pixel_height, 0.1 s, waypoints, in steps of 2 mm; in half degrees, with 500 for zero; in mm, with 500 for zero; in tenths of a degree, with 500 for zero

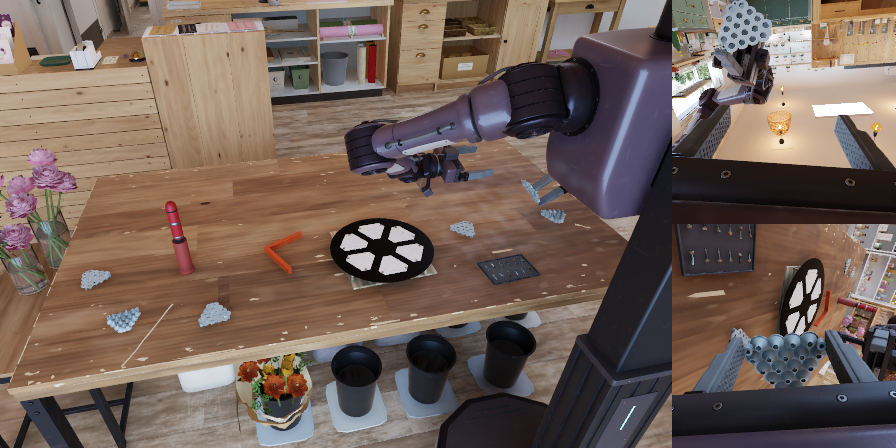R 567 684 1112, -82 54 -17, -46 -81 -36, 76. L 396 600 1155, 98 0 19, -19 -16 97, 100. Base. Camera 1644, -1 58 82, 100 1 0

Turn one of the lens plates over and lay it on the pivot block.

R510167516479503554490 L479160522500500500500 B500500500
